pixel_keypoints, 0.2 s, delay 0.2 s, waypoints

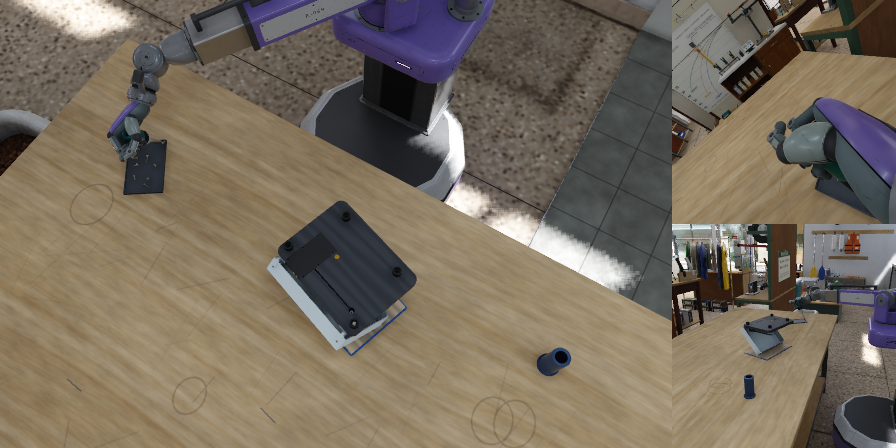R -444 -138 1325, 38 93 -2, -92 38 7, 0, tips 37 66 101, 18 32 74, 6 29 74, -8 26 70, -21 28 72. Base. Camera 1300, -2 -39 -92

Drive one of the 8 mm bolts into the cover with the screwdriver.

R277351496294429513286431515t498501501i500500499m500499498r499503483l504500474 B500500500
